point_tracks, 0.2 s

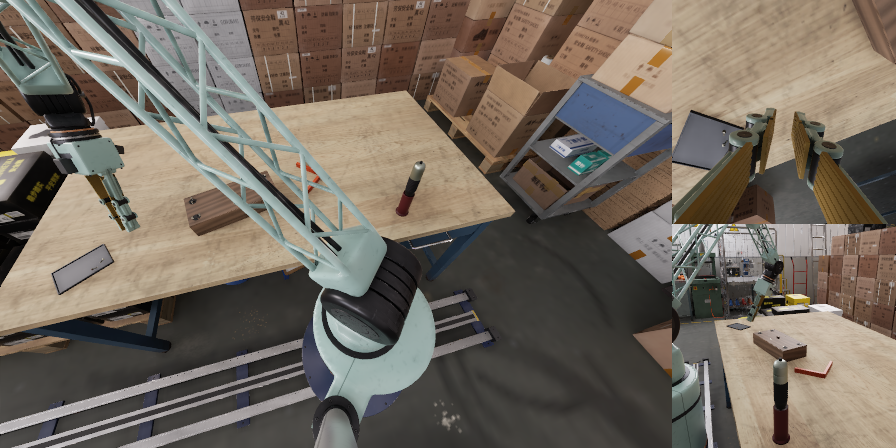R -639 -5 685, 5 87 49, 94 13 -32, 22. Base. Camera 668, 0 -57 -82
0: (104.1, 183.9, 0.625)
1: (121.5, 220.5, 0.692)
2: (130.3, 222.3, 0.678)
base: (0.000, 0.000, 0.000)

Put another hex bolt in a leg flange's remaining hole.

0: (82.2, 196.5, 0.606)
1: (103.5, 230.2, 0.681)
2: (112.7, 233.2, 0.669)
